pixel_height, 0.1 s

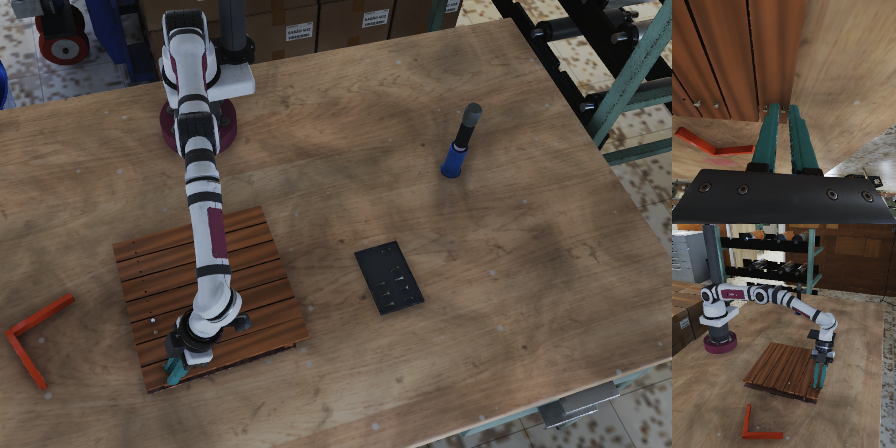R -193 1153 389, -37 92 -15, 36 -1 -93, 12. Camera 1210, 7 85 52, 100 -8 0

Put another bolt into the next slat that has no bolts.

R177371064500500499504
